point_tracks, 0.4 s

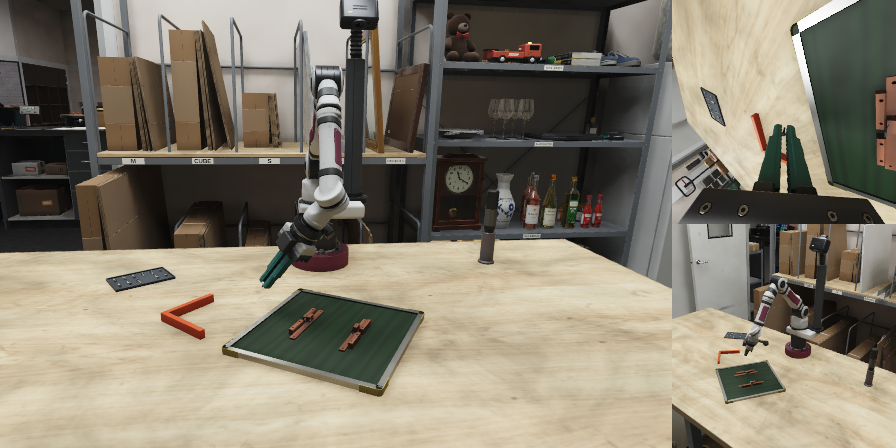R -151 124 994, -59 73 36, 54 68 -50, 6. Camera 1212, 2 -97 -25
0: (296.6, 240.5, 0.951)
1: (263.4, 275.1, 1.000)
2: (268.9, 283.8, 0.987)

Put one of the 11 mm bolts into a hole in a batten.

0: (330.3, 244.2, 0.947)
1: (299.6, 283.4, 0.993)
2: (301.6, 289.2, 0.977)
